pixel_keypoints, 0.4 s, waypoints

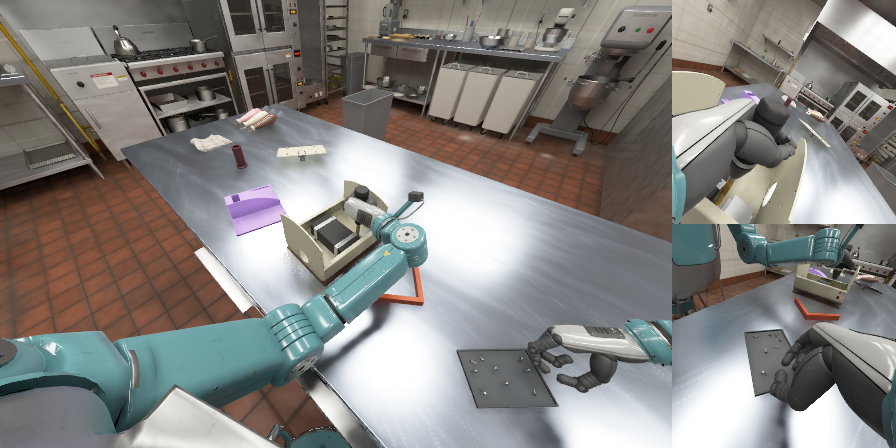R 393 281 413, -32 89 33, -78 -44 45, 2, tips 18 34 106, 18 59 108, 6 43 74. L 68 -81 609, 13 -50 86, 99 13 -7, 0, tips 15 -43 122, 21 -47 125, 5 -42 122. Base. Head 21 45. Camera 527, 0 -71 -70

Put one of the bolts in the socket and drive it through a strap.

R756655500720735497701717503t500501500i500500500m500501500 L520481504525453504518452504t514468482i496535476m500507495 E499500
